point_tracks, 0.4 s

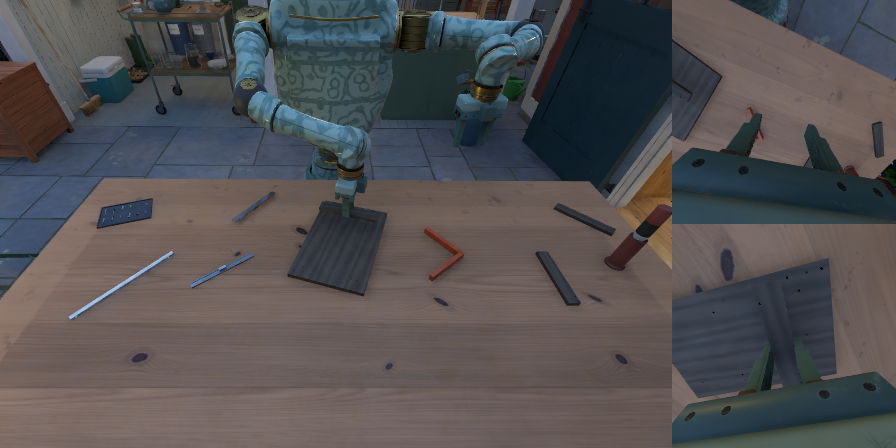R 35 -43 937, -1 72 69, 29 -66 69, 29. L 357 -222 879, -1 72 69, 99 -10 12, 60. Base. Camera 690, 1 -72 -69
0: (349.0, 173.2, 0.855)
1: (344.9, 213.5, 0.920)
2: (349.5, 202.7, 0.954)
10: (482.5, 95.6, 0.797)
11: (482.0, 139.0, 0.884)
12: (453.9, 141.1, 0.874)
base: (0.000, 0.000, 0.000)

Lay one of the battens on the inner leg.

0: (348.8, 176.5, 0.861)
1: (345.2, 215.0, 0.931)
2: (348.8, 206.5, 0.958)
